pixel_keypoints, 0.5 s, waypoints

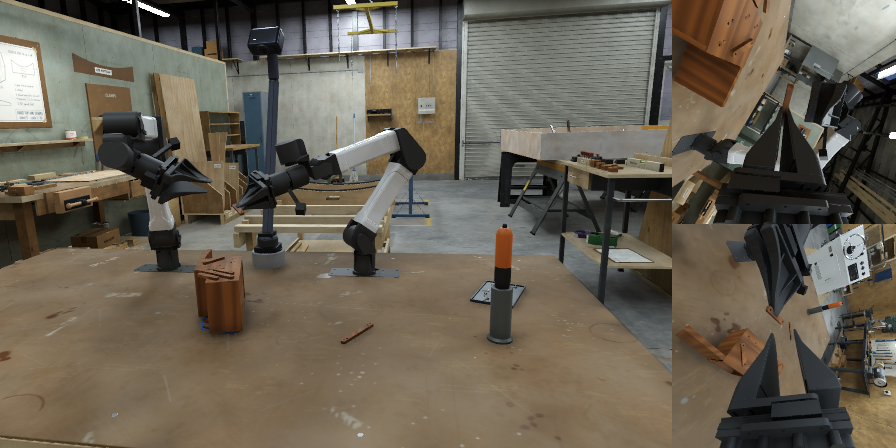R -304 -91 1095, 89 42 17, 45 -77 -46, 25. L -225 -40 1120, -85 37 -37, -14 -84 -52, 5. Camera 419, -3 -98 -21

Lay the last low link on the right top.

R340433487381487484390466511 L441446515408491510413499502
